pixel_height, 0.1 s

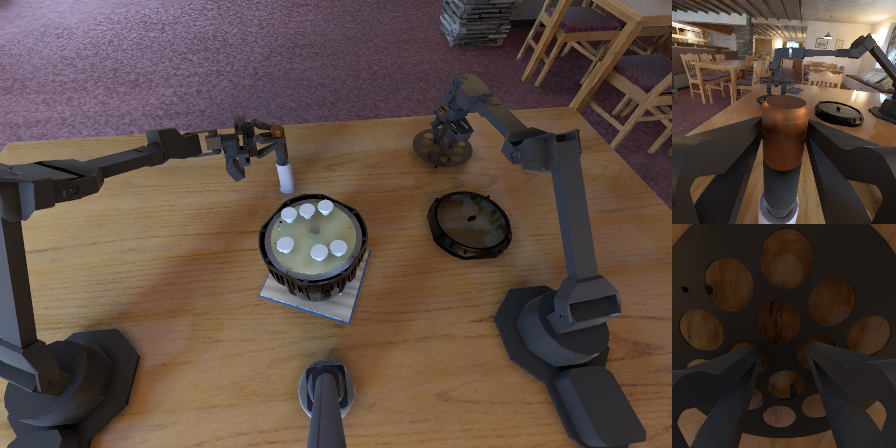R 329 631 758, 0 100 0, -34 0 94, 34. L -136 481 613, 97 8 24, 24 -2 -97, 30. Head -6 54. Camera 659, 0 81 59, 100 0 0

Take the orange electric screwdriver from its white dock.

R441142040500494500498 L278128200500500499495
